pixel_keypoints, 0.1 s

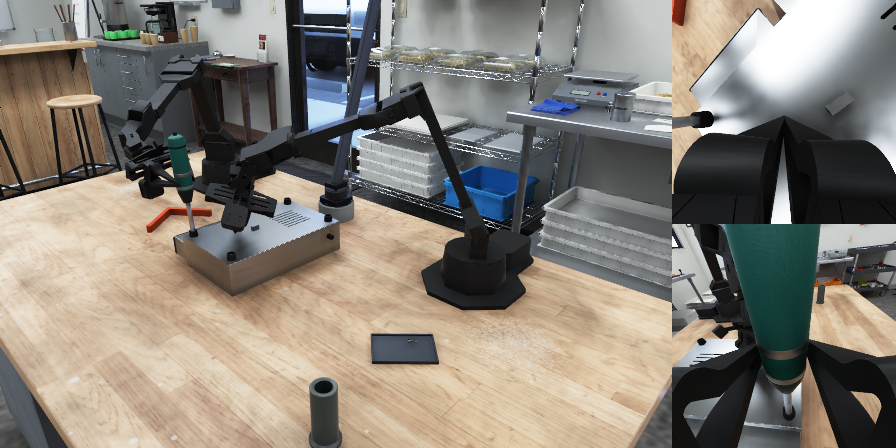R -331 -93 1130, 75 52 -42, -63 37 -68, 37. L -228 12 1184, -27 70 66, 96 25 13, 0. Camera 587, -2 -91 -41

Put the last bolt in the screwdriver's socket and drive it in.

R315397500357430497339440503 L407448500
